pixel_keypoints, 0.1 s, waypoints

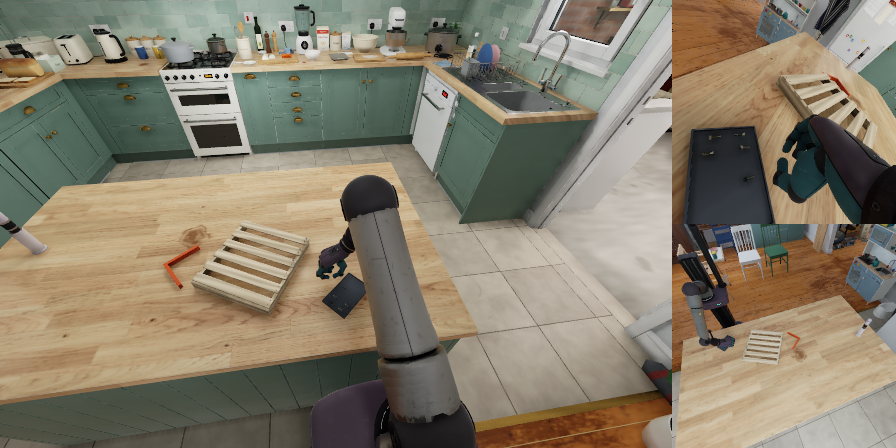R -18 187 905, -1 78 62, -98 11 -16, 2, tips 18 34 106, 18 59 108, 7 43 74, -10 40 66, -21 39 60. Base. Camera 807, 0 -70 -71

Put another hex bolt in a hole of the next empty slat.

R500550489504580503496587492t500499500i500499500m500500500r500500499l500500500 B500500500
